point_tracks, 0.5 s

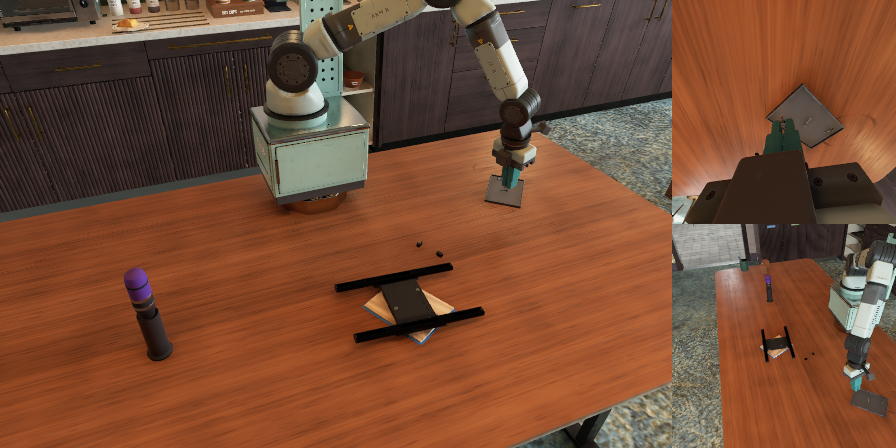R 458 -111 1273, 14 72 68, -56 -51 65, 6. Camera 1505, -1 -80 -59
0: (513.8, 143.0, 1.191)
1: (512.6, 183.0, 1.264)
2: (504.8, 178.5, 1.281)

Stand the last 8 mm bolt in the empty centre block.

0: (515.0, 145.2, 1.150)
1: (512.2, 181.0, 1.238)
2: (504.5, 178.6, 1.247)
